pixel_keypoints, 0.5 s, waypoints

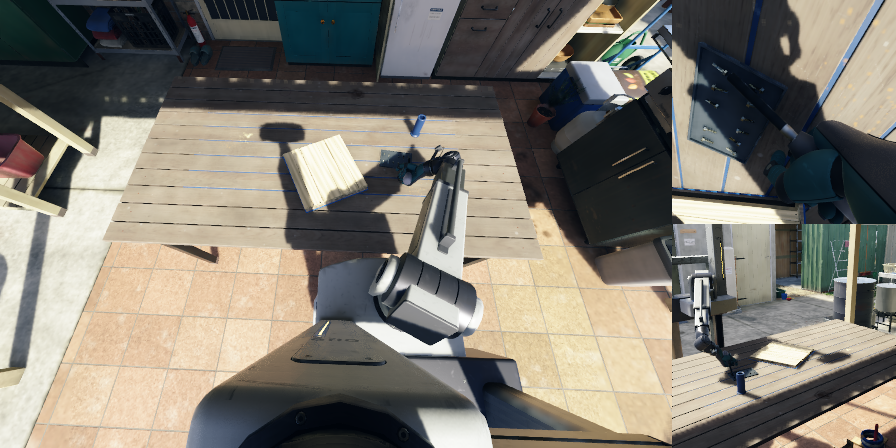R 257 -240 988, -94 -28 21, 4 52 85, 0, tips 36 64 103, 19 31 74, 5 29 74, -8 26 69, -20 27 71. Base. Camera 884, 0 -36 -93

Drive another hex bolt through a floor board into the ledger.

R583428504556416505555421505t499501499i501499497m500500500r499503484l503499477 B500500500
